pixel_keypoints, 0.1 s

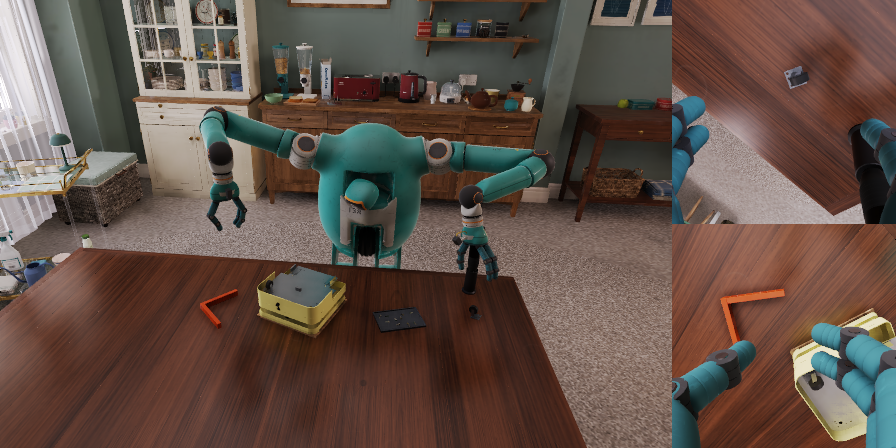R -343 0 1416, -1 89 46, 83 -25 50, 40, tips 0 -29 145, 12 28 146, -12 27 147. L 437 144 1380, 14 96 24, -46 -15 87, 112, tips 0 65 146, 12 -63 147, -12 -64 147. Base. Camera 922, 1 -89 -46

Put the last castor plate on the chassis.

R388447500384502502400496498t500500500i500500500m500501499 L634519505627566502649582507t500492500i500511500m500510500 B500500500
